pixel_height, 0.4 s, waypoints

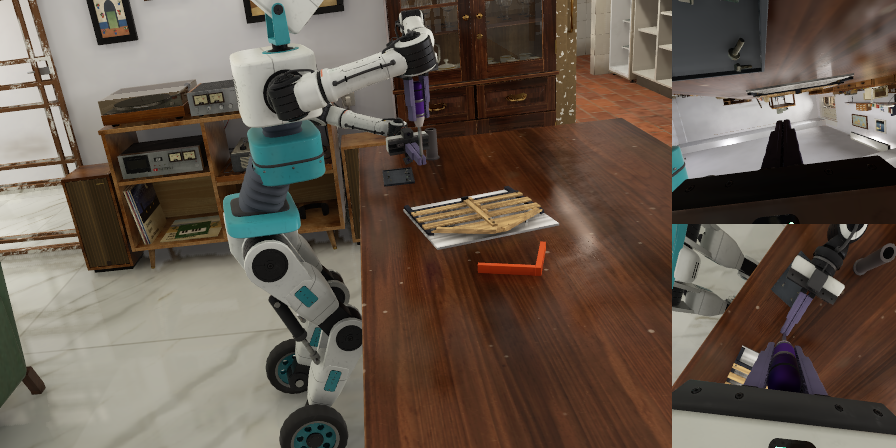R 184 434 1841, 0 100 -1, 86 0 51, 35. L 181 572 1854, 17 12 -98, 98 0 17, 1. Base. Camera 663, -5 37 93, 99 13 0

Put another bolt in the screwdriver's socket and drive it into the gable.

R418113231501500499465 L420159090500500500499 B500500500
